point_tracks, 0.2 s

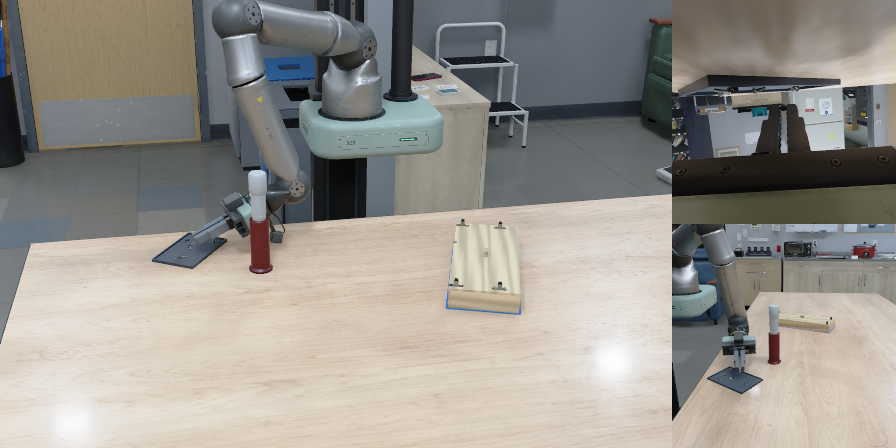R -283 27 1806, -85 49 -19, 39 36 -85, 6. Base. Camera 771, 0 -92 -39
0: (249.1, 208.2, 1.829)
1: (197.3, 233.8, 1.817)
2: (200.5, 238.5, 1.795)
base: (0.000, 0.000, 0.000)

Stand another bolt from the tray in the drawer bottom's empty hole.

0: (246.8, 187.9, 1.811)
1: (195.6, 215.7, 1.798)
2: (198.2, 219.1, 1.781)
